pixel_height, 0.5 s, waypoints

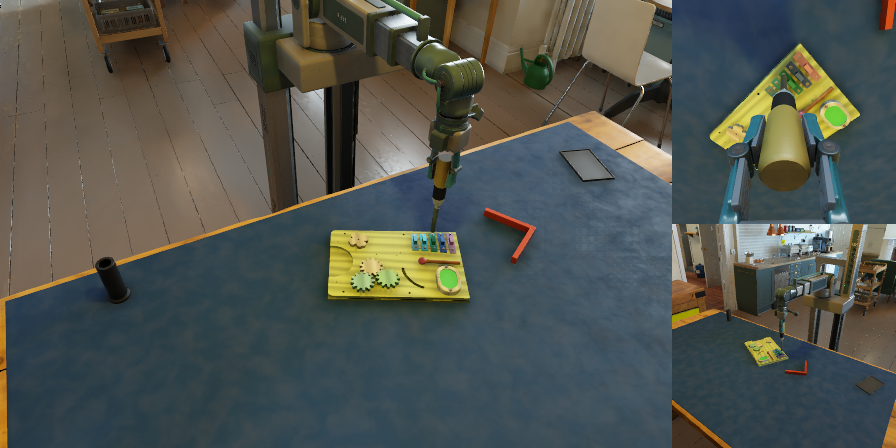R 230 666 884, 0 100 1, 72 0 -69, 34. Base. Camera 872, 0 67 74, 100 0 0

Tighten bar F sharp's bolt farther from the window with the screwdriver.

R441178196500500500490 B500500500
